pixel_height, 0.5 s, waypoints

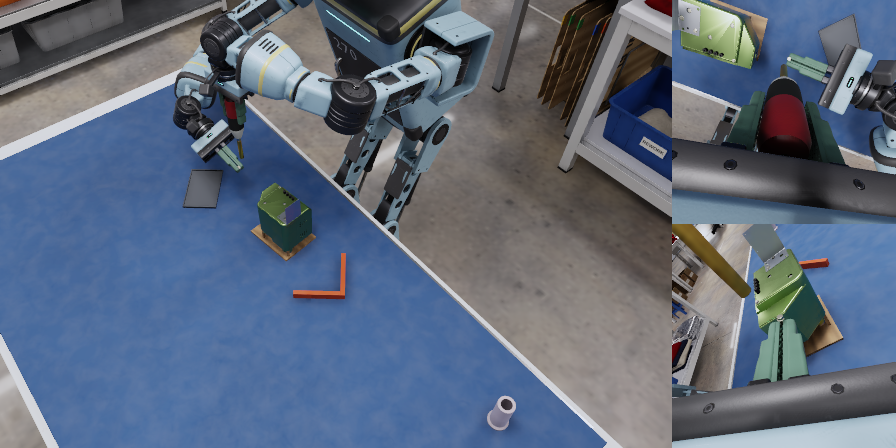R -253 1161 1124, 69 32 -65, -73 33 -60, 2. L -237 972 1113, 0 100 0, -77 1 63, 37. Base. Camera 1329, 1 78 63, 100 -1 0

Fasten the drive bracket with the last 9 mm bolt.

R240166171469500518498 L234113359500500500490 B500500500
